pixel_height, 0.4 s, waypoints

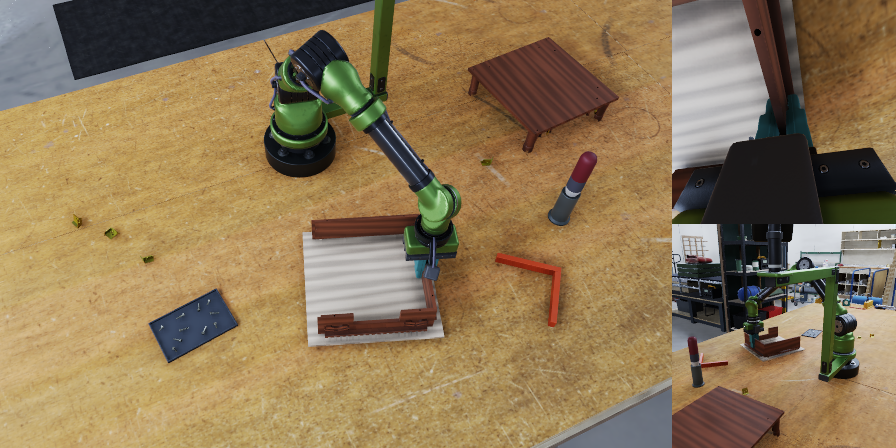R 185 1047 638, 0 100 0, 100 0 7, 11. Camera 1097, 1 81 58, 100 -1 0

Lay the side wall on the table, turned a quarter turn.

R422270042500500502490
